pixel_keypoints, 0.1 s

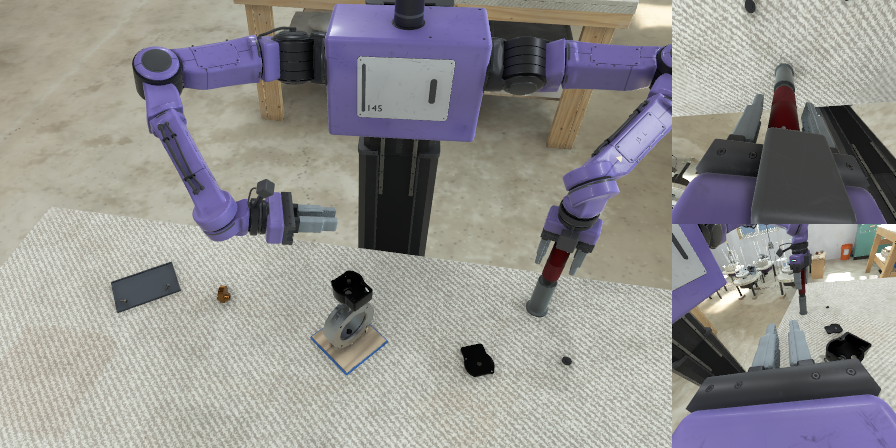R -12 -9 1027, 97 3 22, 14 71 -69, 18. L 450 76 1088, 2 69 72, -89 -31 32, 56. Camera 1008, -3 -70 -72

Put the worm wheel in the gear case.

R431489500 L737489495
